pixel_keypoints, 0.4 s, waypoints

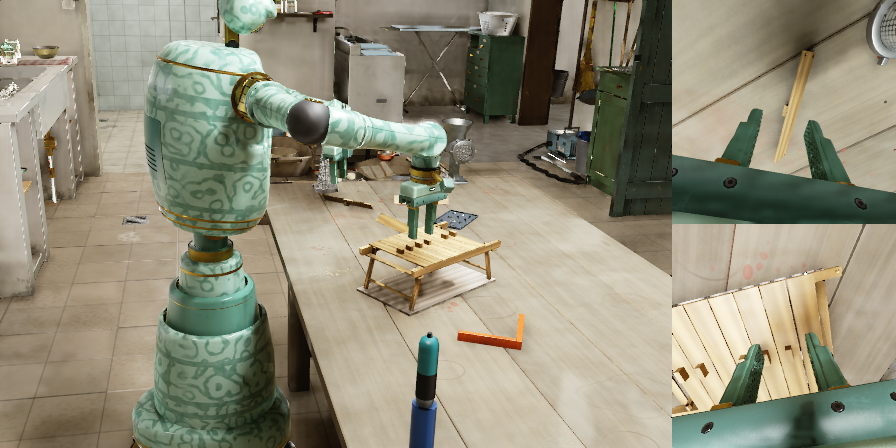R 194 17 1674, -3 94 34, -75 21 -63, 44. L 8 -149 2339, 3 91 42, 50 -38 78, 44. Base. Camera 1507, 2 -94 -34

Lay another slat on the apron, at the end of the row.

R590431496596503496577512495 L501377500507424501496435498 B500500500
